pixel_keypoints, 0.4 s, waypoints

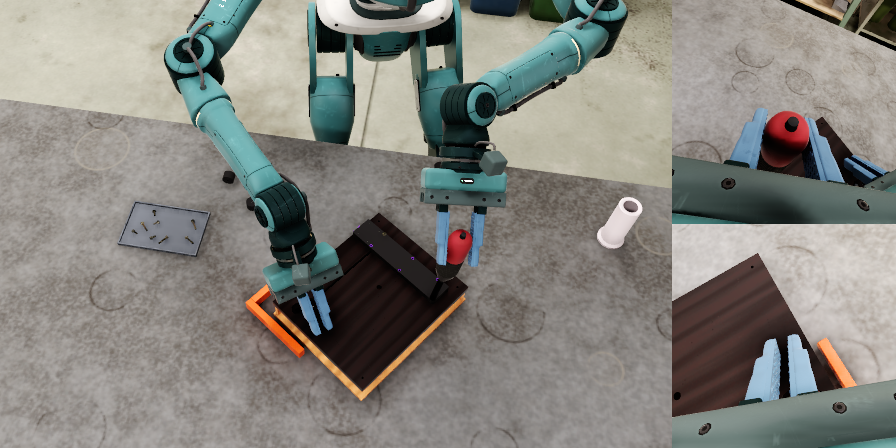R -25 159 1091, 28 88 38, -89 39 -25, 10. L 170 46 954, -6 99 10, -100 -5 -4, 33. Base. Camera 1830, 0 -54 -84

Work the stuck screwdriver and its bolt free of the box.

R459560516489647521469660520 L626426503611553503632554501 B500500500
